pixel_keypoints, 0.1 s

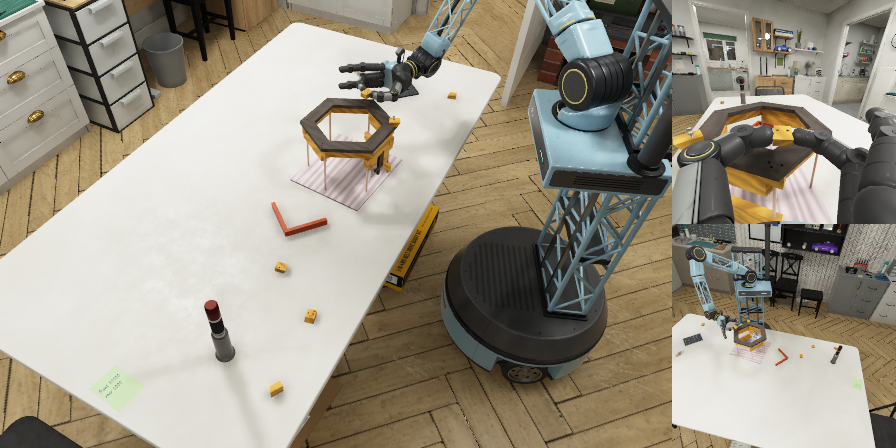R 94 -409 1642, -74 49 -46, -67 -54 50, 20, tips 0 -24 158, 30 110 168, 0 19 160, -30 111 168. Base. Camera 1154, 0 -68 -73

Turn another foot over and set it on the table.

R556282500532306503527301498t500502500i500500500m500497499r500500500
